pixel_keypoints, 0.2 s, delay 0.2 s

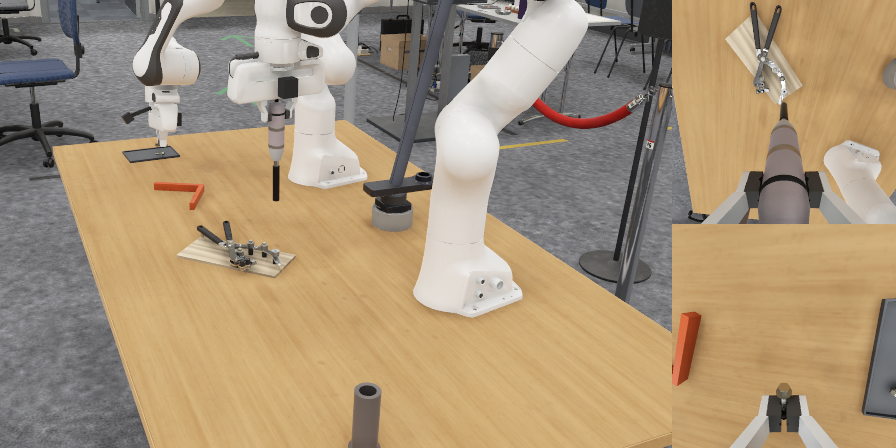R -486 -230 2143, -3 98 19, -42 -19 89, 4. L -118 -219 1519, -5 90 42, 83 -20 53, 32. Camera 1522, 4 -91 -41

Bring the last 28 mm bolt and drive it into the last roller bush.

R337318470342383461340385456 L441244500444333494436335506
